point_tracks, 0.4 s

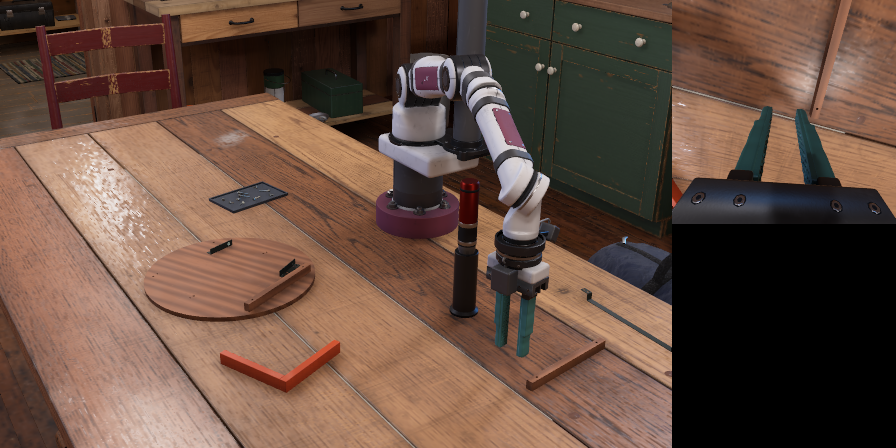R 259 175 1286, 2 91 40, 67 29 -68, 28. Camera 1509, -2 -91 -41
0: (516.7, 269.0, 1.238)
1: (498.1, 335.6, 1.303)
2: (524.4, 348.1, 1.270)

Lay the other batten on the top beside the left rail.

0: (570.0, 268.7, 1.244)
1: (549.5, 334.0, 1.311)
2: (575.9, 347.2, 1.277)
